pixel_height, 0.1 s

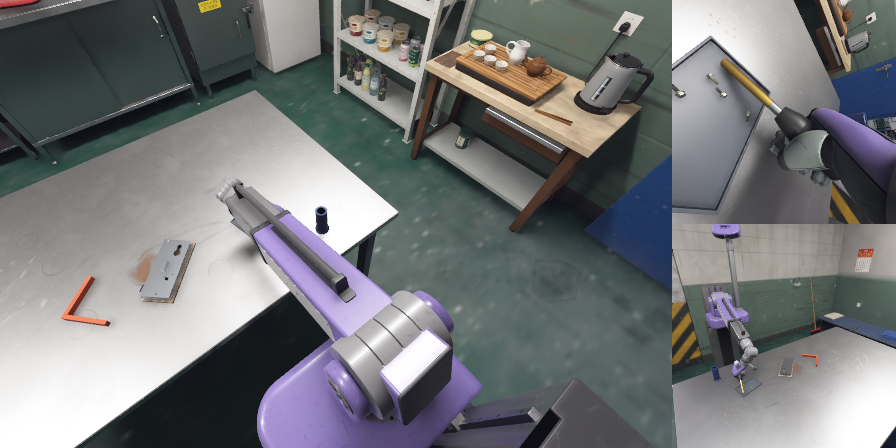R -203 885 589, 6 93 -36, 82 16 55, 0, tips 36 65 102, 19 31 74, 5 29 74, -8 26 69, -20 27 70. Base. Head -38 55. Camera 894, 0 82 57, 100 0 0

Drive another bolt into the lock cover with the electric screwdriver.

R274229010500500500500t498504497i500499491m501500500r500502482l503500480
